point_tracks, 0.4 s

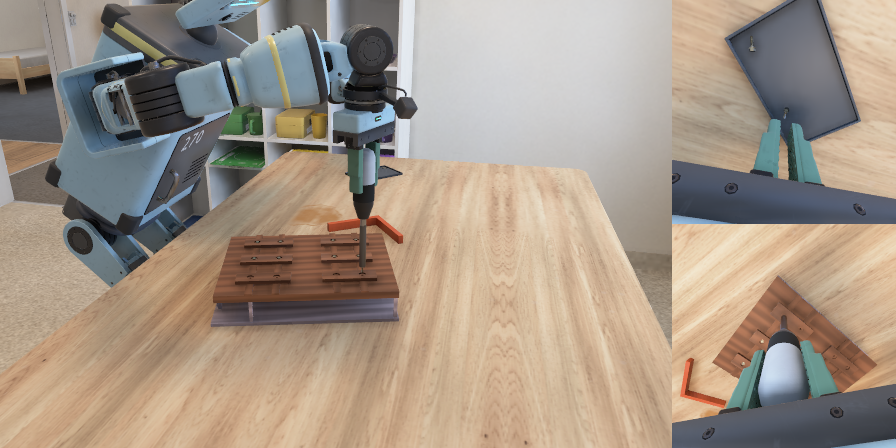R 45 -69 939, 0 93 38, -57 31 -76, 36. L 72 -197 1755, 0 92 38, -16 38 -91, 10. Base. Camera 1286, -1 -93 -38
0: (363.9, 107.2, 0.894)
1: (371.7, 176.6, 0.960)
2: (353.4, 185.4, 0.918)
10: (359.1, 119.4, 1.709)
11: (358.0, 159.9, 1.741)
12: (359.2, 157.2, 1.768)
base: (0.000, 0.000, 0.000)

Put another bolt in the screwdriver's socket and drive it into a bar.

0: (363.8, 115.0, 0.899)
1: (366.0, 186.3, 0.952)
2: (359.3, 189.6, 0.936)
